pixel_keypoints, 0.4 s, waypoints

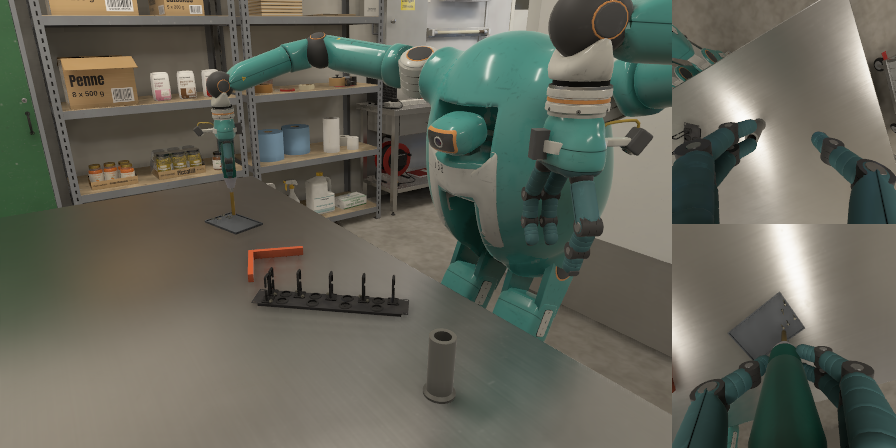R -304 -153 1388, 2 93 37, -25 -35 90, 26, tips 0 -22 145, 12 21 146, -12 21 146. L 249 24 552, 3 93 36, 2 36 -93, 60, tips 0 39 146, 12 -37 147, -12 -38 147. Base. Camera 1259, -2 -93 -36

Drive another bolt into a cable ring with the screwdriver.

R387360502391425506391421496t500527489i500478491m500477491 L733373500735554496702510503t500500500i500500500m500500500 B500500500
